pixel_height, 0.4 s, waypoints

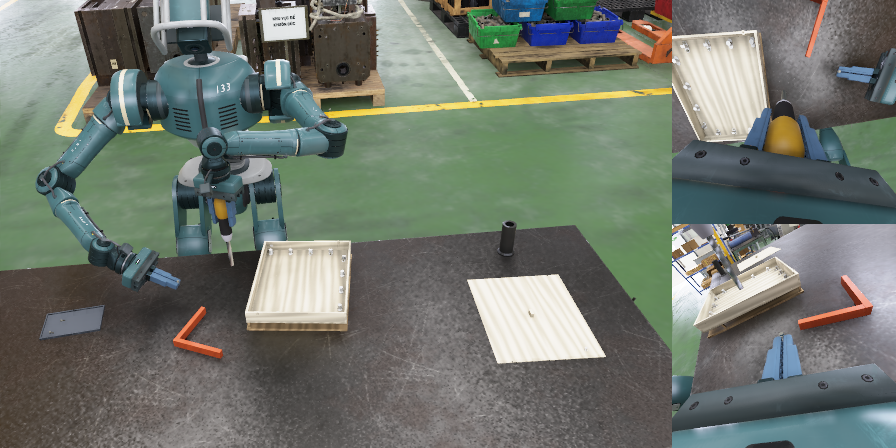R -468 969 1219, 90 38 -20, -26 12 -96, 2. L -314 790 1242, -1 100 -1, -94 -1 34, 36. Base. Camera 1035, -2 55 84, 100 4 0

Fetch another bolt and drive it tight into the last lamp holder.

R190283064483495490498 L190227240499501500464 B500500500
